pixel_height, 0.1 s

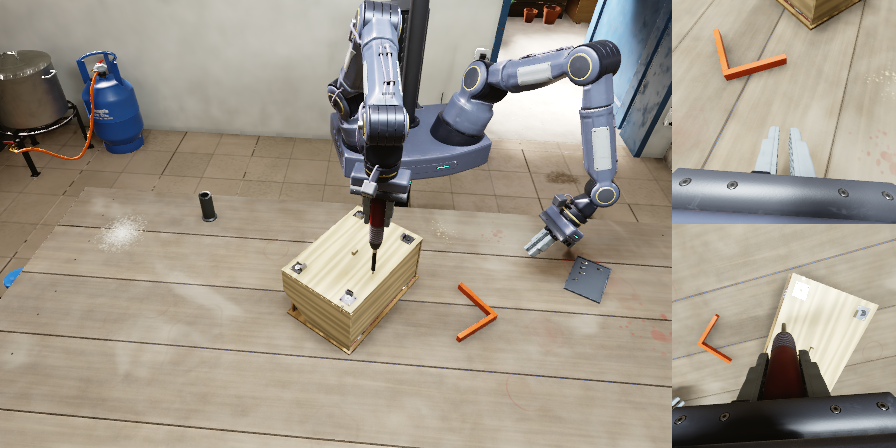R 92 677 765, 0 100 1, -97 0 25, 32. L 531 928 927, -62 77 -16, -18 6 98, 11. Base. Camera 1033, 1 67 74, 100 -1 0

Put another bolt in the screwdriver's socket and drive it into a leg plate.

R357228354499500500490 L549253090504503475500
